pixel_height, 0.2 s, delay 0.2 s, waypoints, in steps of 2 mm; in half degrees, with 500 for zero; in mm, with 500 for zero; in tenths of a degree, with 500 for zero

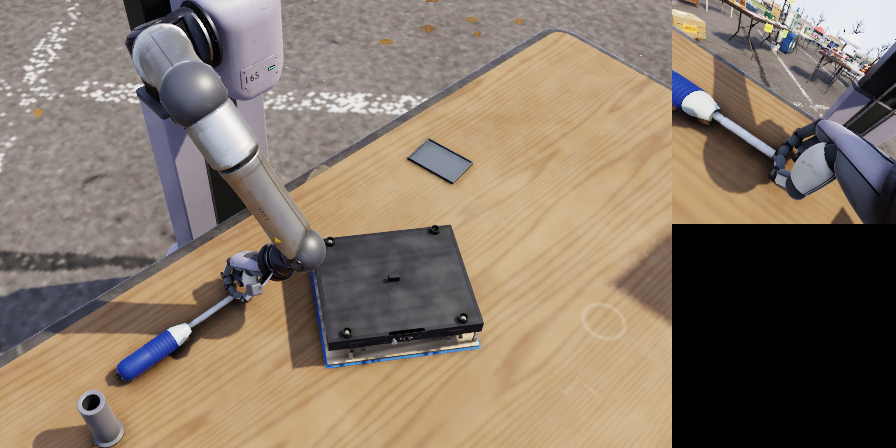R -164 1014 686, -28 92 -25, -67 0 74, 0, tips 15 33 90, 17 44 92, 6 37 56, -9 35 50. Base. Camera 1788, 1 77 64, 100 -1 0

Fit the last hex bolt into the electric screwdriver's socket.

R234295387500501499500t501503499i500498498m500500500r500499501 B500500500
